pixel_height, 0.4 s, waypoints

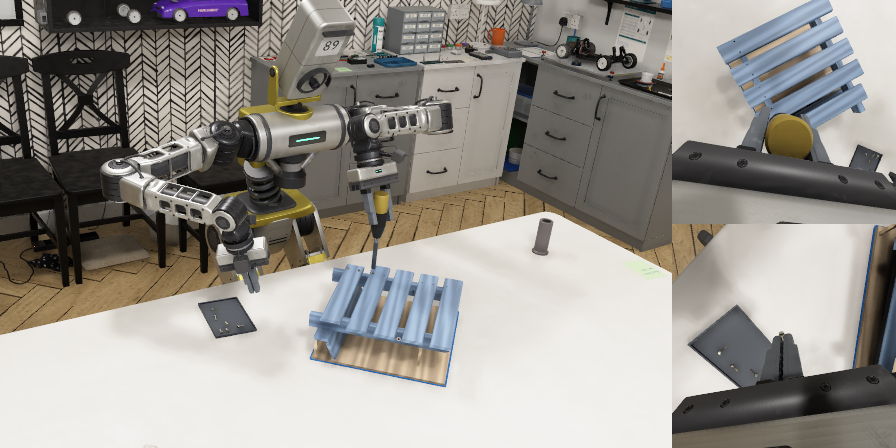R -127 870 1484, 26 95 18, 97 -26 0, 2. L 155 701 1543, 26 91 -34, -81 1 -58, 36. Base. Camera 944, 3 42 90, 100 -7 0

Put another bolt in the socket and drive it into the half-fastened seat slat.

R273268104558556475498 L374206269500502500490 B500500500
